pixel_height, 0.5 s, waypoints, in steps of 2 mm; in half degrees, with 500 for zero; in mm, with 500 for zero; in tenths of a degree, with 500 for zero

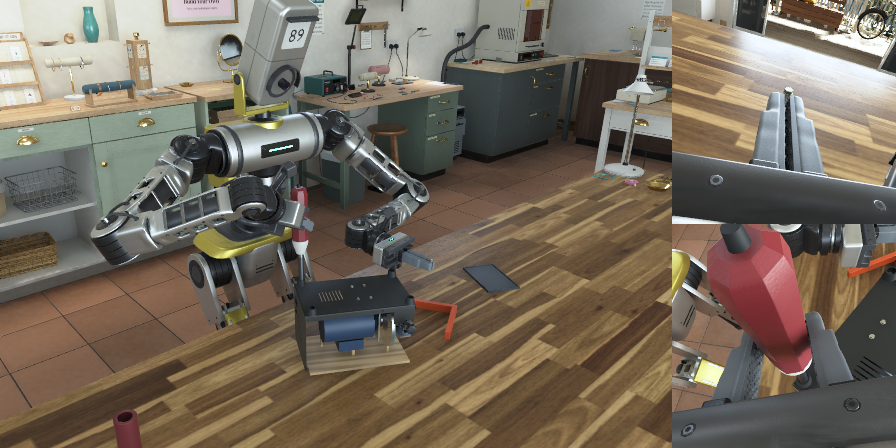R -75 478 1167, 40 56 73, 88 -1 -48, 34. L 217 610 1243, 77 9 -63, -63 -1 -77, 2. Base. Camera 1531, 0 38 93, 100 0 0

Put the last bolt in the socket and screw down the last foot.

R327199552500500500490 L427263461500500500502 B500500500
